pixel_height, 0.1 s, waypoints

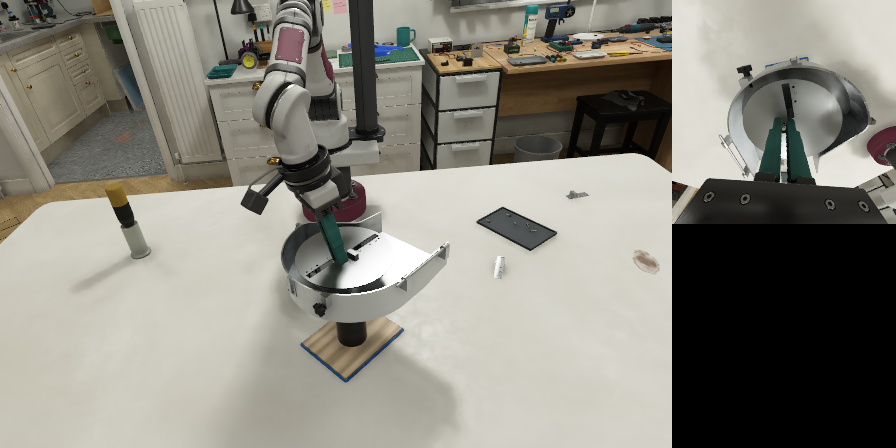R -33 406 524, 19 98 7, -46 2 89, 6. Camera 613, -5 56 83, 100 9 0

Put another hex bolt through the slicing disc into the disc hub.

R338253208500500499515
